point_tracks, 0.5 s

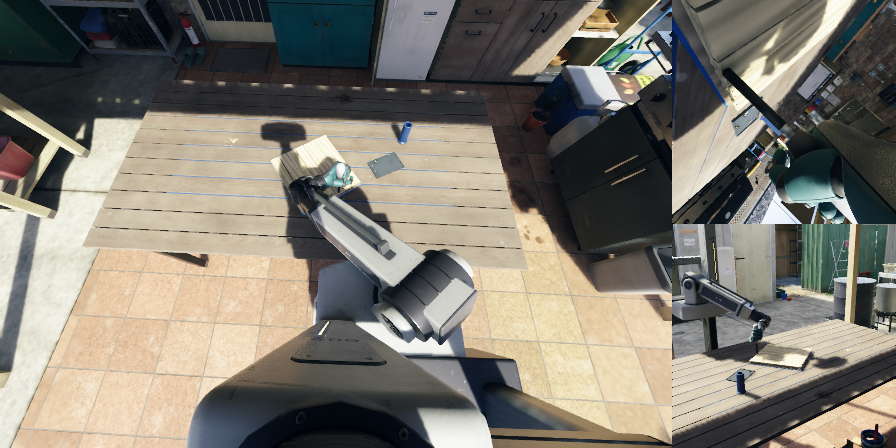R 77 -179 870, 99 10 4, 7 -85 52, 0, tips 35 65 102, 18 32 74, 5 29 74, -8 26 68, -20 27 69. Base. Camera 884, 0 -36 -93
0: (324.1, 173.5, 0.866)
1: (354.8, 178.8, 0.865)
2: (354.9, 175.0, 0.875)
3: (0.035, 0.065, 0.102)
4: (0.018, 0.032, 0.074)
5: (0.005, 0.029, 0.074)
6: (-0.008, 0.026, 0.068)
7: (-0.020, 0.027, 0.069)
base: (0.000, 0.000, 0.000)

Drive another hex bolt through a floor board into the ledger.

0: (324.4, 174.2, 0.870)
1: (355.0, 179.1, 0.868)
2: (355.2, 175.3, 0.878)
3: (0.035, 0.067, 0.101)
4: (0.020, 0.032, 0.074)
6: (-0.008, 0.028, 0.054)
7: (-0.018, 0.027, 0.048)
